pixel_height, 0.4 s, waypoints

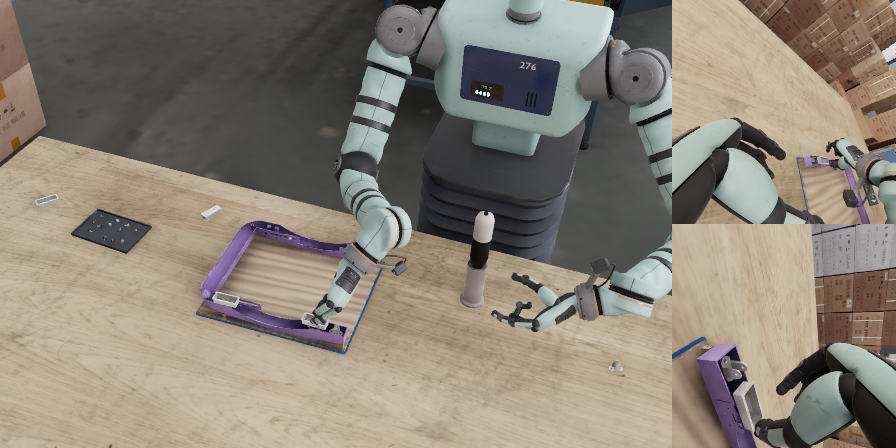R -26 1053 1000, -56 81 19, -32 0 -95, 18, tips 13 18 104, 13 60 105, 5 36 62. L 301 961 951, -80 1 59, 51 -50 70, 42, tips 13 -2 105, 13 -76 105, 5 -37 63. Base. Camera 1132, 0 64 77, 100 -1 0

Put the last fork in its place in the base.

R323307093500500500499t500500500i500499500m500499500 L507296171500500500501t500501500i500501500m500500500 B500500500
